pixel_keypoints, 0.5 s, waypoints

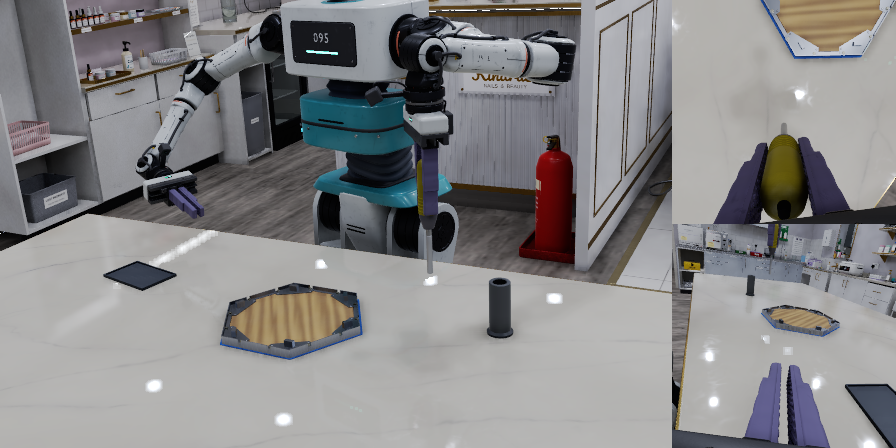R -339 -31 2029, 58 45 -68, -81 25 -53, 8. L 159 -35 1448, 7 94 33, -14 -32 94, 34. Base. Camera 721, -7 -94 -34

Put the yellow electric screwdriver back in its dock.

R338449500367478501354483499 L659368499656463496664475503 B500500500
